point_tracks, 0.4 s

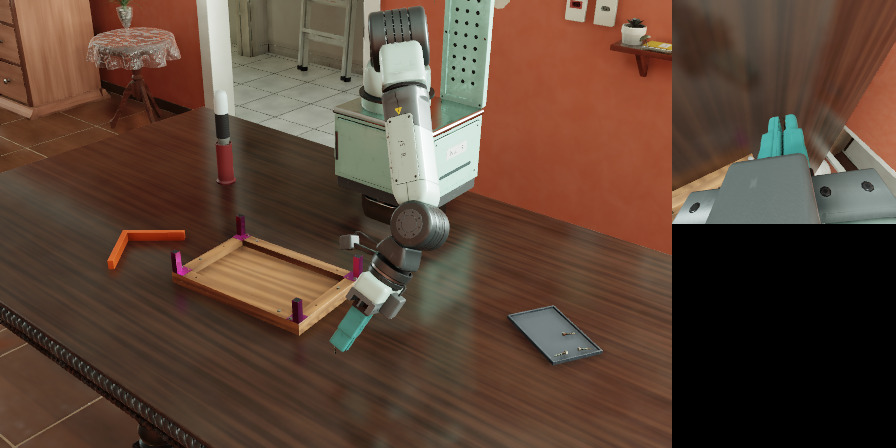R 10 186 1299, -53 82 22, -37 1 -93, 6. Camera 815, 0 -89 -46
0: (382.4, 279.0, 1.273)
1: (344.3, 337.8, 1.312)
2: (338.3, 340.0, 1.287)

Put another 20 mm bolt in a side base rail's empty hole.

0: (372.1, 265.3, 1.302)
1: (333.0, 309.3, 1.369)
2: (326.1, 313.4, 1.349)
